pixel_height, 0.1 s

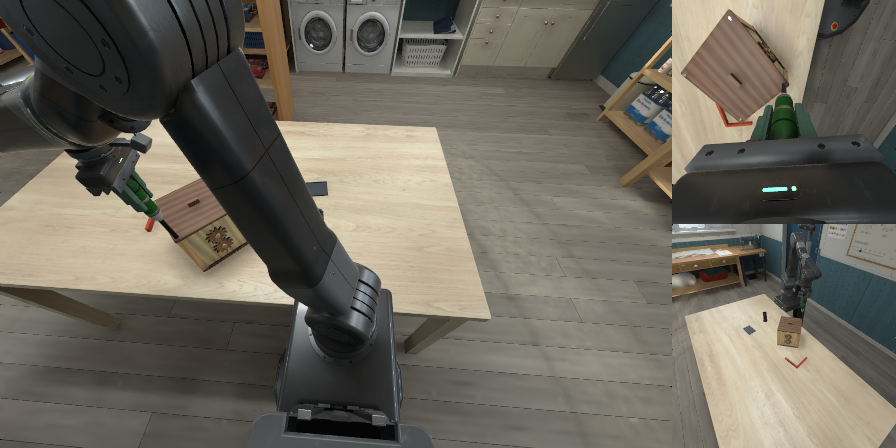R -426 407 366, 0 100 0, 14 0 -99, 30. Base. Camera 742, 0 80 59, 100 0 0

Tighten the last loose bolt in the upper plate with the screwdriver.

R140198338500500500484
